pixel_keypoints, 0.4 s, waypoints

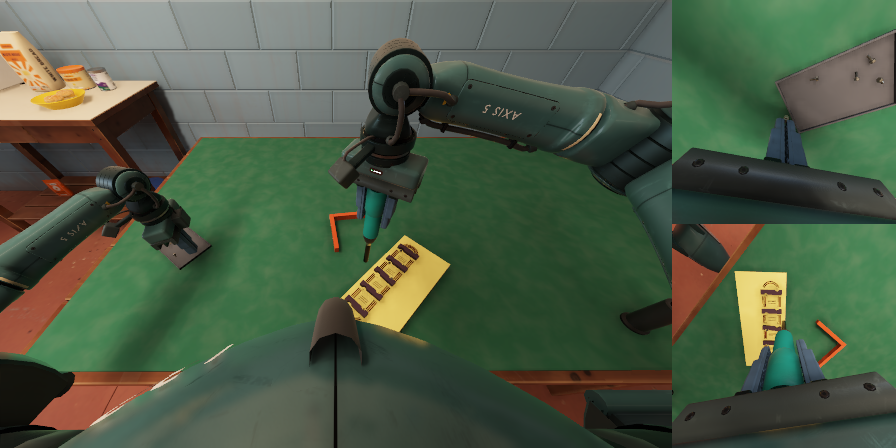R 66 -15 393, 0 67 74, -86 -37 34, 35. L -375 61 580, 13 66 74, -31 -68 66, 2. Base. Head 0 48. Camera 519, 0 -67 -74

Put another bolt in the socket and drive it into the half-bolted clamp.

R504374455508478480498471451 L331492483376530480370545475 B500500500 E499500
